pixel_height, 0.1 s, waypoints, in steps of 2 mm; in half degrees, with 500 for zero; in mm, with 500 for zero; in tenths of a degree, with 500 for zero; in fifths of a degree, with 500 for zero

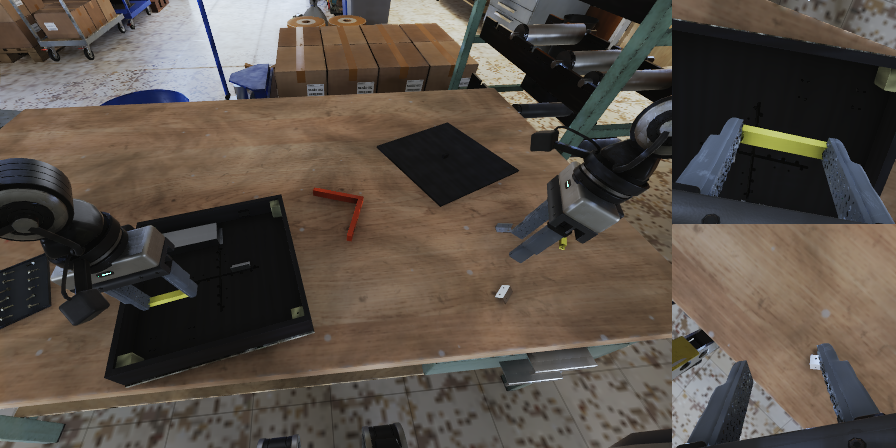R 291 357 264, -31 95 -1, 48 17 86, 51. L -255 392 192, 16 99 2, -96 16 -21, 63. Base. Head -5 50. Camera 1281, 0 76 64, 100 0 0

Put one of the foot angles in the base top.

R534259440497526470505 L157317420497495511488 B500500500 E503496
